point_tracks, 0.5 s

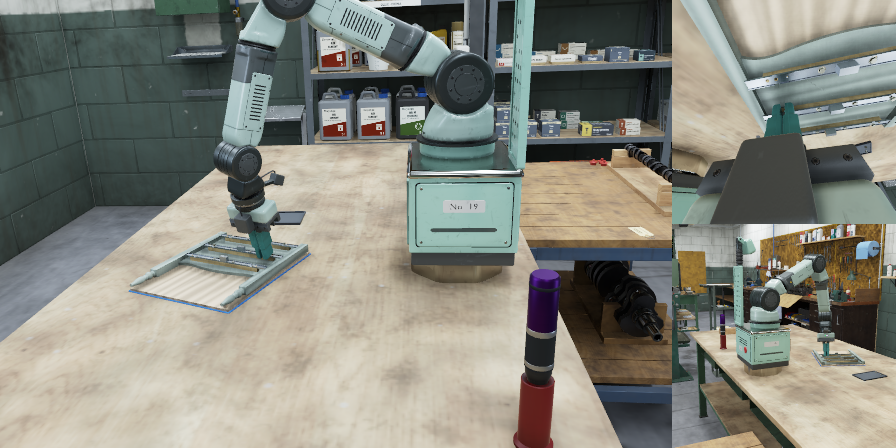R -155 58 1312, 17 82 55, -88 -12 45, 5. Camera 1284, -5 -94 -33
0: (249.6, 203.4, 1.246)
1: (268.1, 250.8, 1.306)
2: (258.5, 249.2, 1.317)

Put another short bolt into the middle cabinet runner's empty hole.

0: (249.5, 204.7, 1.247)
1: (268.2, 252.1, 1.307)
2: (258.2, 250.4, 1.319)
